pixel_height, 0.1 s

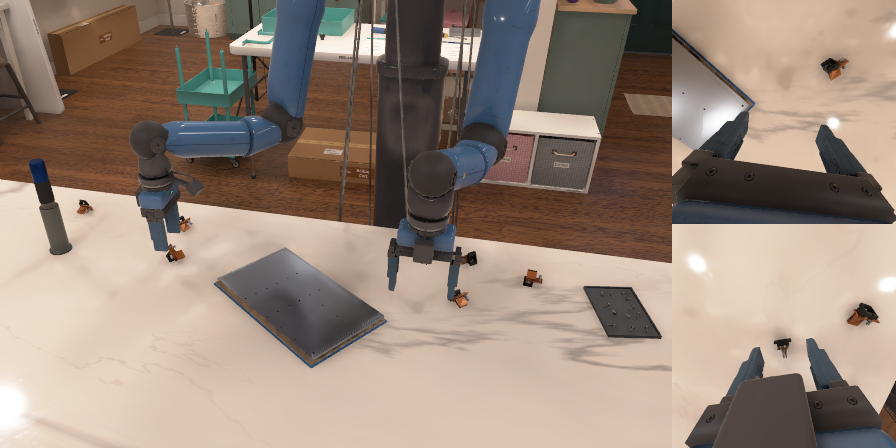R -363 690 1087, 1 100 0, 13 0 99, 62. L 154 654 865, 0 100 0, 97 0 -24, 94. Camera 747, 0 52 85, 100 0 0

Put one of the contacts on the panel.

R165235057500504501500 L421284093
